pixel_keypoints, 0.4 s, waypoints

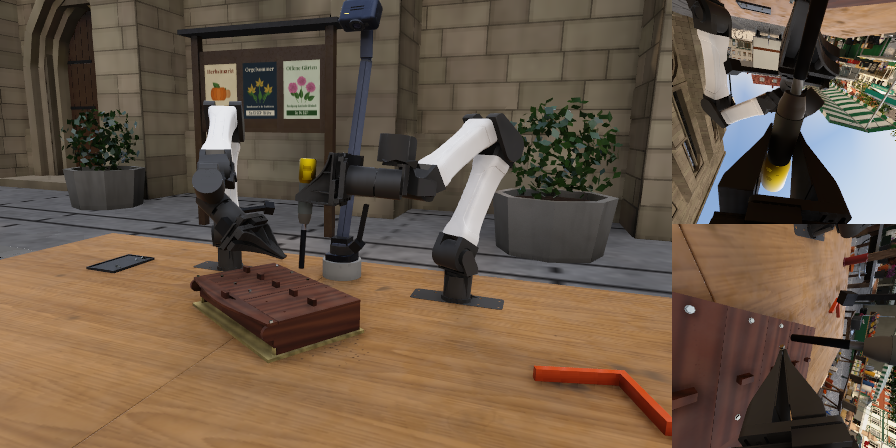R -116 63 1003, 71 67 -22, 59 -73 -34, 2. L -65 -53 964, -96 -12 25, -26 12 -96, 29. Camera 368, 1 -98 -19

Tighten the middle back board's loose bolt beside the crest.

R406486500442547499446540501 L530455505470441512477442505
